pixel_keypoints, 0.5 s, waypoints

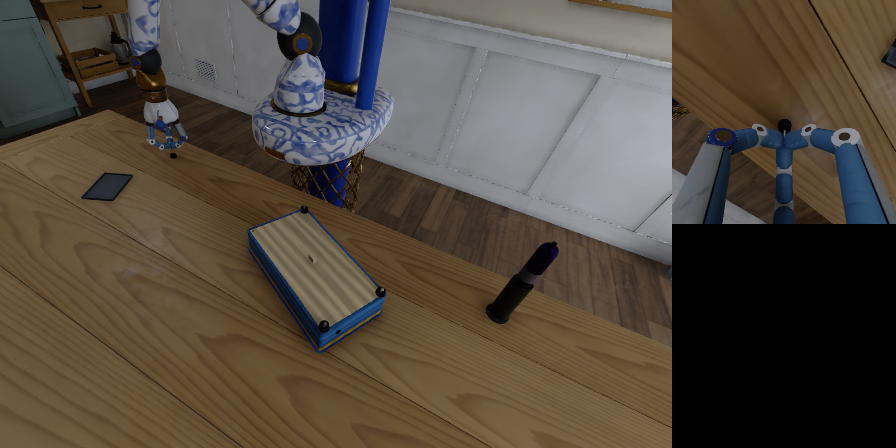R -505 -236 977, -9 73 68, -98 -17 5, 1, tips 0 -9 133, 7 5 132, -6 4 132. Base. Camera 577, 9 -73 -68

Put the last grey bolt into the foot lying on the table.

R324329504337386504333384503t500501499i494497496m505500498 B500500500
